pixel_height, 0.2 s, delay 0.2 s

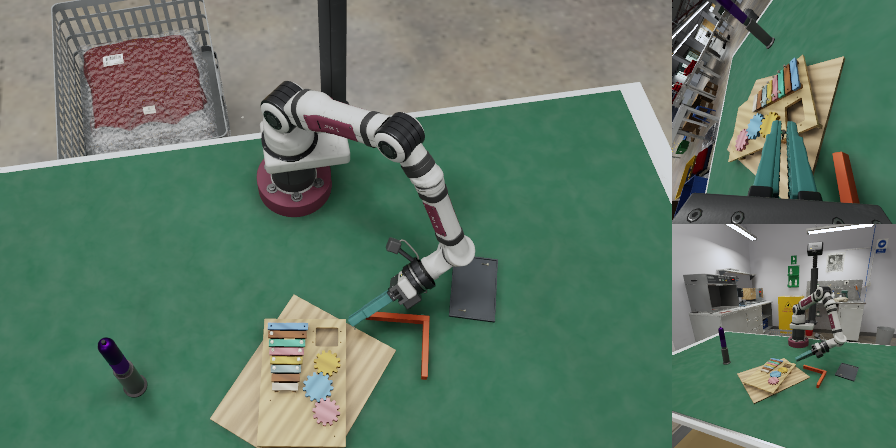R 27 1431 610, -80 45 -39, 10 75 66, 6. Camera 1504, -1 87 50, 100 1 0

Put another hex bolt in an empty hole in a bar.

R334319079532472528494
